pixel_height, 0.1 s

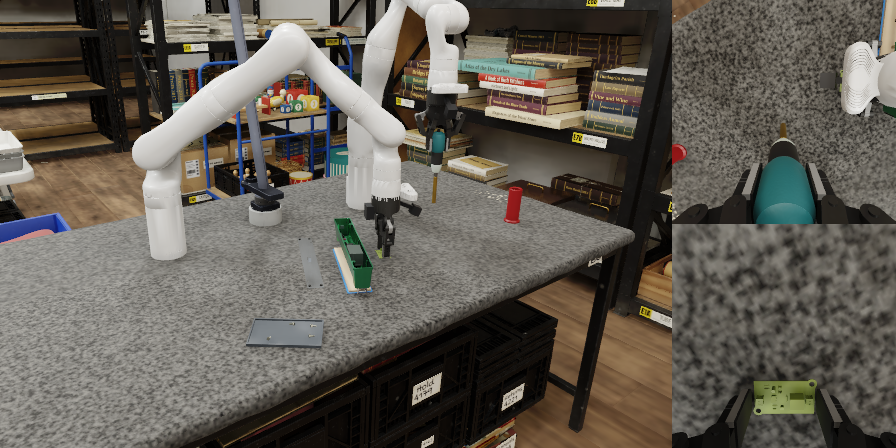R 132 602 1355, 0 100 0, 14 0 -99, 54. L 275 345 1456, 0 100 0, -99 0 -14, 37. Camera 628, 0 37 93, 100 -1 0

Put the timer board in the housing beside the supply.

R383245025500500500460 L437141284500500500490
